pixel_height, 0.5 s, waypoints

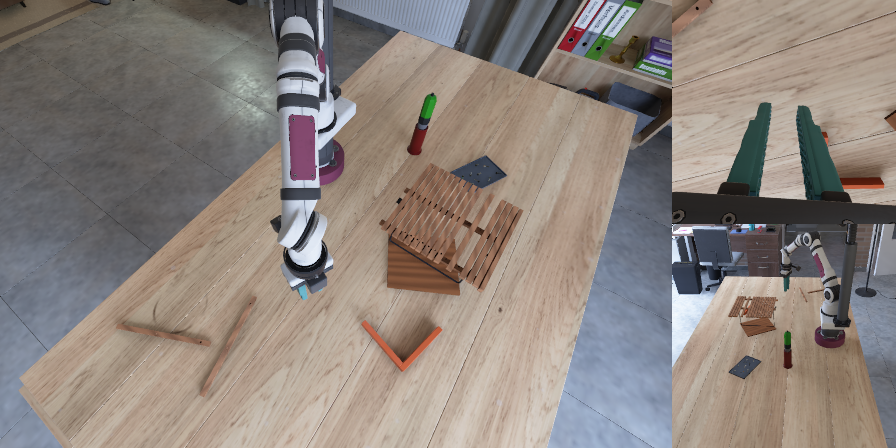R -49 590 183, -2 100 -3, 85 3 53, 24. Camera 725, 0 87 50, 100 0 0

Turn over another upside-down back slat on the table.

R266291085502573497500
